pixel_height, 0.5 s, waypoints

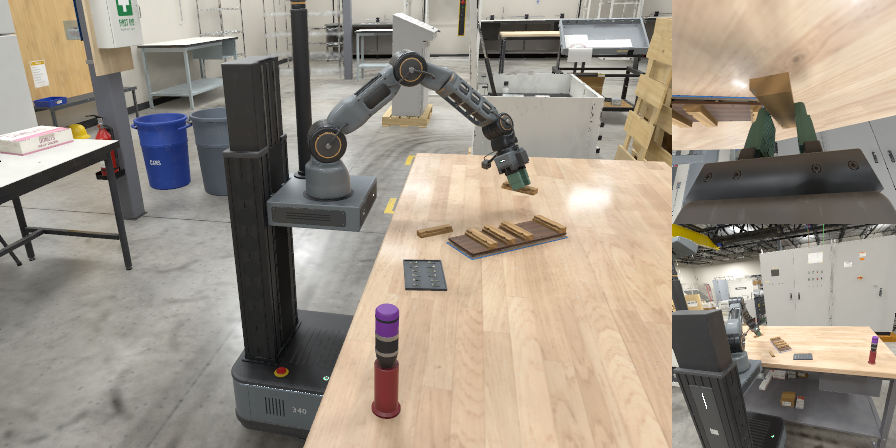R 552 525 1555, 35 87 -35, 70 -1 71, 27. Base. Camera 616, -1 38 92, 100 3 0

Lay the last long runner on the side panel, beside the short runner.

R532201083499541501473 B500500500
